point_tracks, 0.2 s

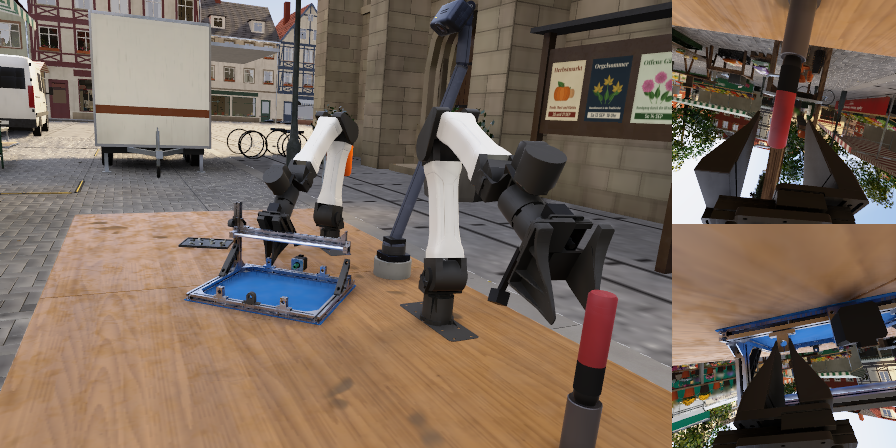R -169 90 1288, -26 80 -54, 95 11 -30, 13. L 298 114 629, 16 61 -78, 98 1 21, 60. Camera 408, 5 -98 -21
0: (284.3, 220.6, 1.352)
1: (264.1, 256.9, 1.293)
2: (275.7, 258.5, 1.283)
10: (526.3, 251.4, 0.722)
11: (597.2, 312.3, 0.637)
12: (541.9, 314.1, 0.621)

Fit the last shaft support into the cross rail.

0: (284.2, 221.0, 1.352)
1: (265.7, 257.6, 1.291)
2: (273.8, 258.7, 1.285)
